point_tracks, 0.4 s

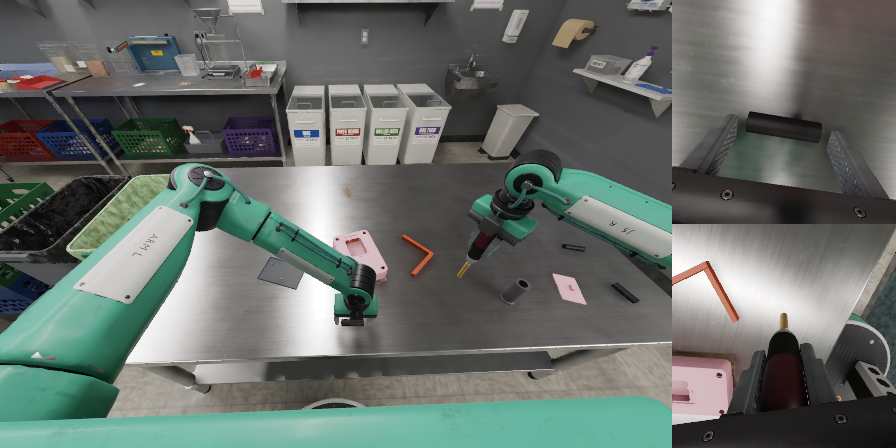R 353 57 562, -1 70 71, 53 61 -59, 30. L 50 283 674, -2 70 71, 100 2 0, 82. Base. Camera 710, 0 -70 -72
0: (505.1, 209.6, 0.477)
1: (470.0, 239.5, 0.577)
2: (488.3, 253.0, 0.547)
10: (355.3, 300.5, 0.589)
11: (369.4, 319.8, 0.674)
12: (334.7, 319.0, 0.674)
base: (0.000, 0.000, 0.000)

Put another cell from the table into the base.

0: (505.3, 209.4, 0.476)
1: (473.8, 242.0, 0.570)
2: (484.7, 250.0, 0.553)
10: (355.6, 301.3, 0.589)
11: (365.1, 320.1, 0.675)
12: (339.6, 319.5, 0.675)
